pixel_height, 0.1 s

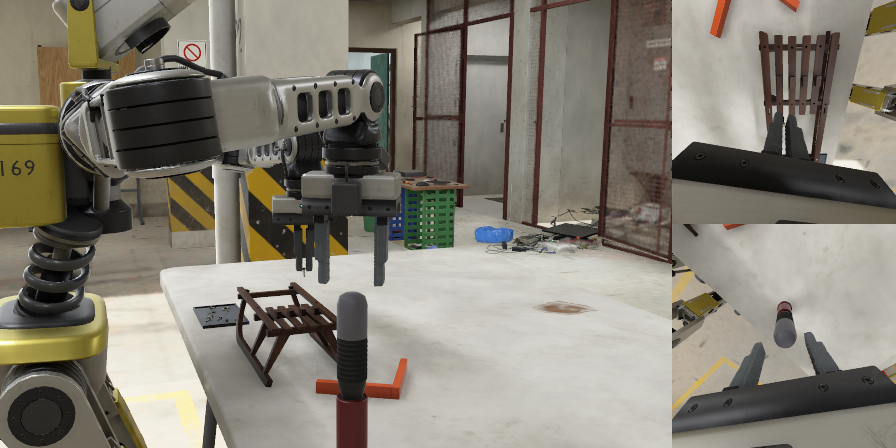R 18 198 841, 0 100 0, 98 0 -19, 56. L -57 276 1252, -1 100 -2, -100 -1 -10, 6. Base. Camera 447, 0 16 99, 100 0 0

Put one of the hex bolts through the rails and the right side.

R350273249500500500500 L317266173513489501498
